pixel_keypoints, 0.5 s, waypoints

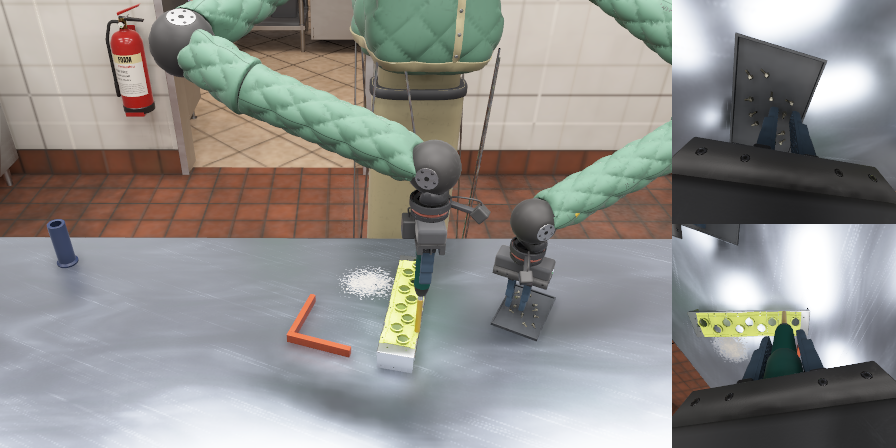R 159 82 1089, 1 83 55, -2 55 -83, 34. L 383 166 1288, 0 82 57, -87 -28 40, 17. Base. Camera 877, 0 -83 -56

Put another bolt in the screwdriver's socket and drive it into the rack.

R591484501585562488586573514 L687548500671612499685618501 B500500500
